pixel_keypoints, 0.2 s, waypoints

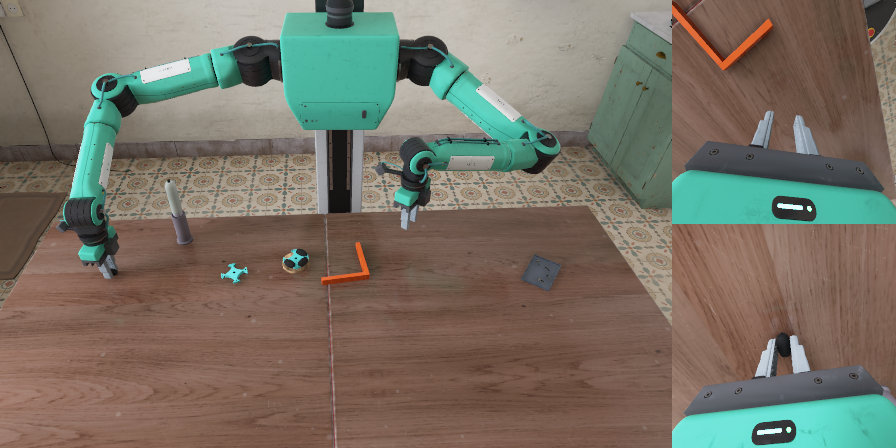R -623 129 1336, 1 75 66, 8 -66 75, 19. L 198 -9 1315, 0 76 66, 59 -53 61, 31. Base. Camera 989, 0 -76 -65

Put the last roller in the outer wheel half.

R262507489274563491280551485 L576440500 B500501500
